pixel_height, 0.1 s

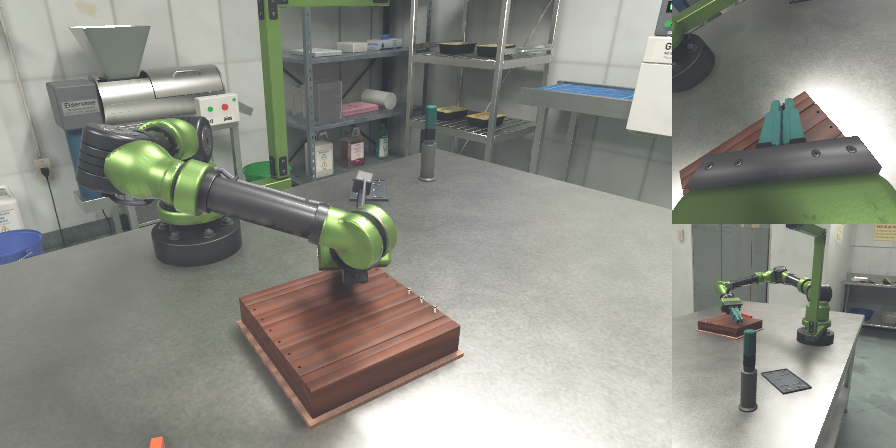R 12 355 660, -7 56 82, 100 0 9, 6. Camera 432, -1 41 91, 100 2 0

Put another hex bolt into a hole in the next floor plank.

R352250090485512501494
